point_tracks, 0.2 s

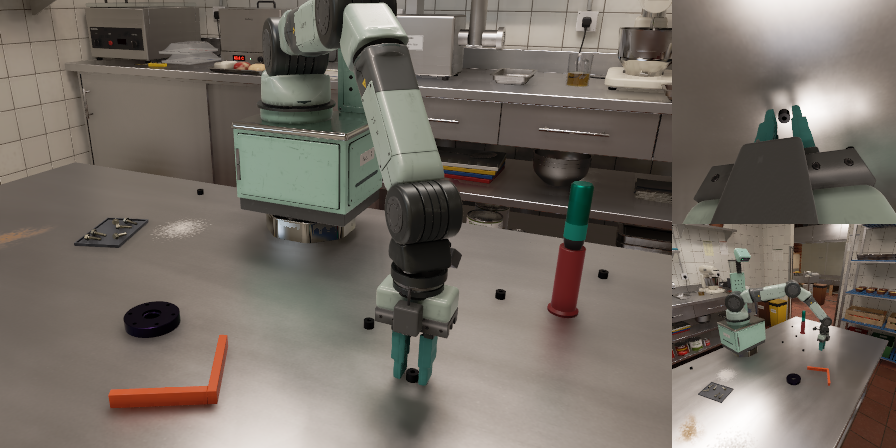R 102 192 787, -1 93 37, -90 -16 39, 24. Camera 480, 0 -93 -36
0: (417.0, 287.6, 0.742)
1: (427.7, 372.1, 0.778)
2: (396.4, 363.6, 0.795)

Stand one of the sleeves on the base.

0: (416.8, 288.5, 0.743)
1: (427.5, 373.0, 0.778)
2: (396.2, 364.5, 0.796)
